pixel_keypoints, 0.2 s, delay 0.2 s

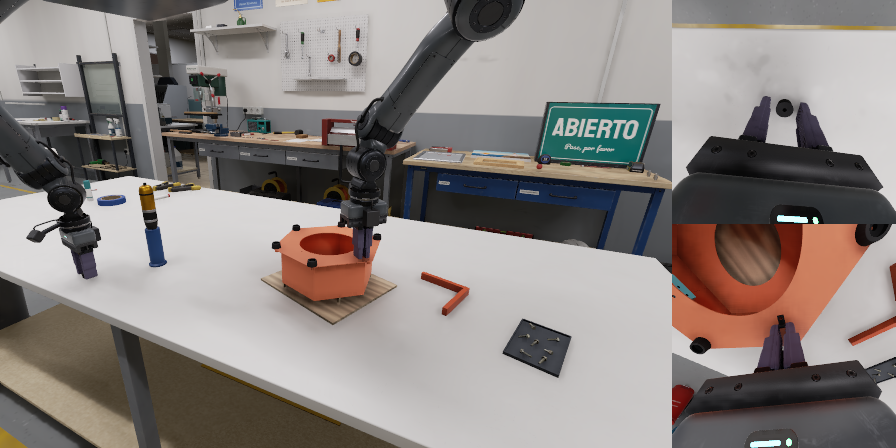R 60 66 805, -2 94 33, 92 -11 38, 8. L -674 127 928, -2 94 34, -82 -21 54, 38. Base. Camera 1221, 2 -94 -33

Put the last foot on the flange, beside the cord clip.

R527467500520541502529539498 L241506499249566492254571506 B500500500
